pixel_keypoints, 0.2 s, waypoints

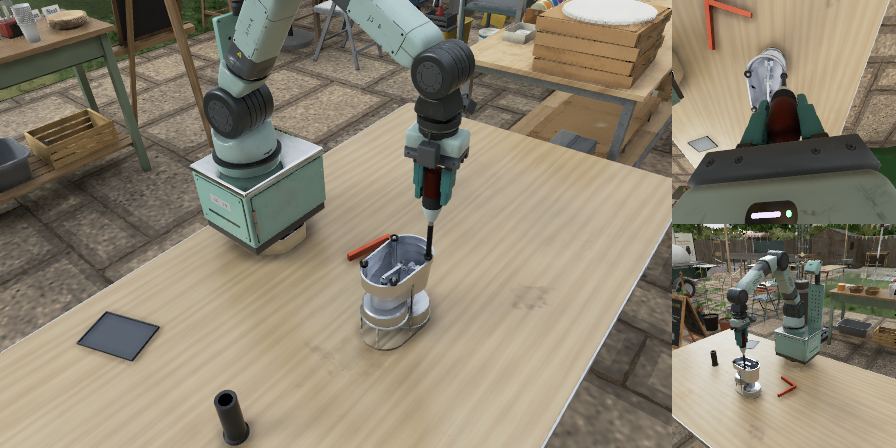R 171 -56 881, 6 78 62, 85 29 -44, 37. Camera 848, -5 -79 -62

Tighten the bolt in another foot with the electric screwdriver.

R595351476578440476604450480
